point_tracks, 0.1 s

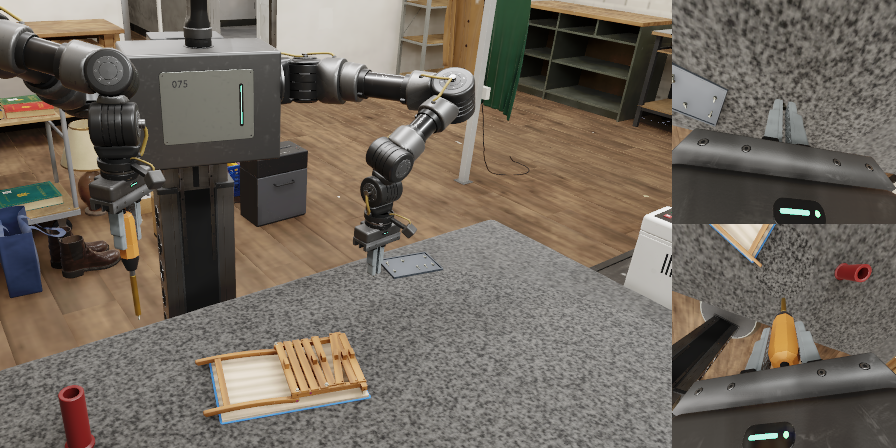R -370 24 1102, -5 90 44, -33 40 -85, 31. L 92 108 1494, -5 90 44, -77 25 -59, 6. Base. Camera 829, 5 -90 -44
0: (119.7, 173.5, 1.049)
1: (135.5, 230.7, 1.124)
2: (117.6, 242.7, 1.080)
10: (377.2, 223.1, 1.440)
11: (369.1, 269.3, 1.486)
12: (377.0, 266.1, 1.501)
base: (0.000, 0.000, 0.000)

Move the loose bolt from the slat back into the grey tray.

0: (119.7, 172.2, 1.049)
1: (130.1, 233.1, 1.110)
2: (123.1, 237.7, 1.093)
10: (389.0, 216.1, 1.484)
11: (381.4, 261.3, 1.529)
12: (387.8, 258.3, 1.544)
